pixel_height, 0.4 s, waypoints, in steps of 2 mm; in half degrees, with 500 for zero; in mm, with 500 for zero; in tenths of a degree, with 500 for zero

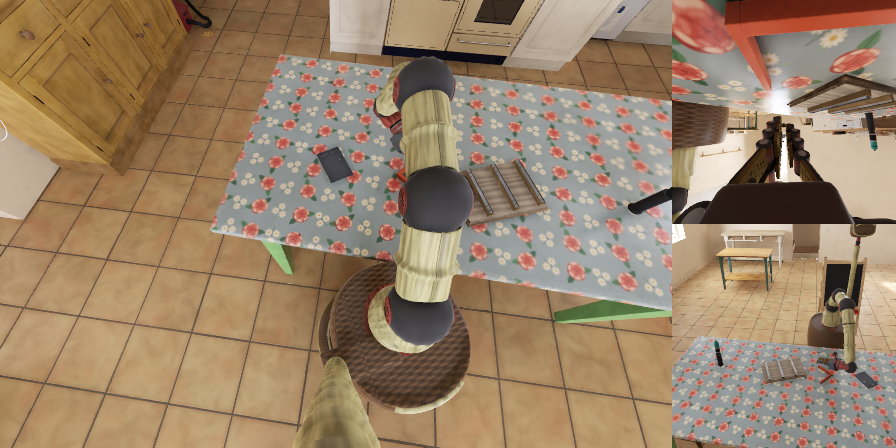R 330 764 530, 58 41 -70, 77 0 63, 5. Base. Camera 1623, 0 92 40, 100 0 0

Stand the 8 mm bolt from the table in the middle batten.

R460165431543520529501 B500500500
